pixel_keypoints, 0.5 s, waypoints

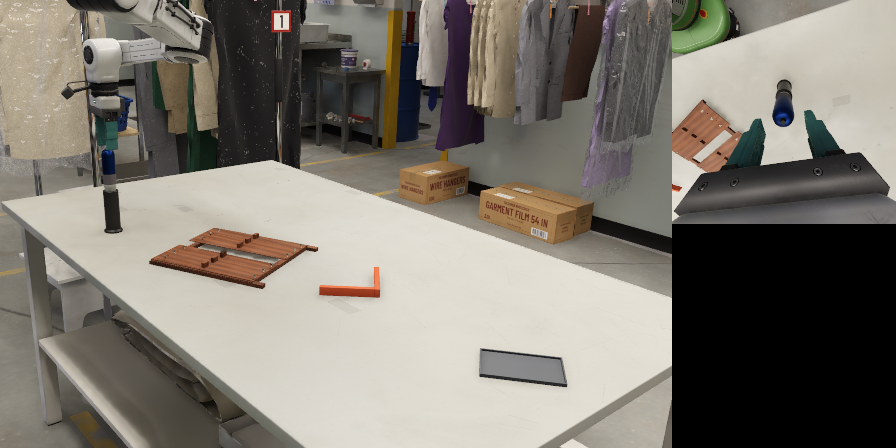R -589 -209 1859, -2 95 31, -58 -26 77, 56. Base. Camera 644, 3 -95 -32

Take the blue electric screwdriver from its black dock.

R271350512279423512270414512 B500500500
